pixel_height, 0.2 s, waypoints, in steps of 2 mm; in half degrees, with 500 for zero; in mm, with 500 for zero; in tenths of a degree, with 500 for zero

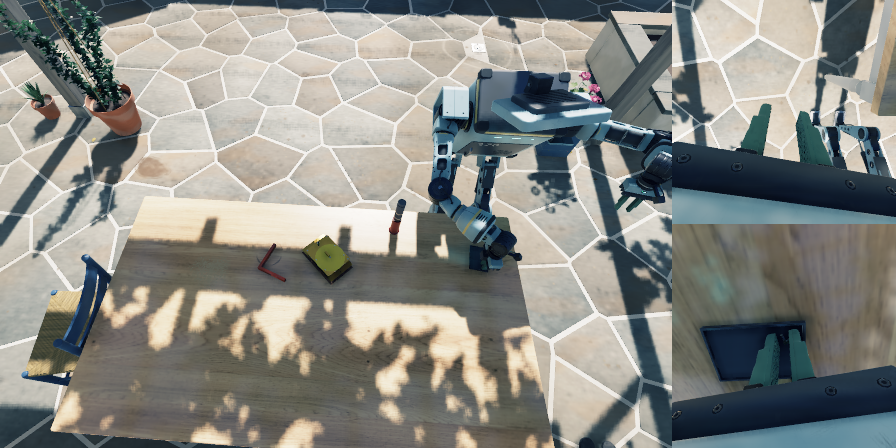R 636 1410 618, 1 100 1, -5 1 -100, 13. L 1097 1148 743, -1 99 -15, -96 3 29, 30. Base. Camera 2187, 0 86 50, 100 0 0

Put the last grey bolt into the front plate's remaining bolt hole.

R484264388500500500500 L623206520499500500500 B500500500
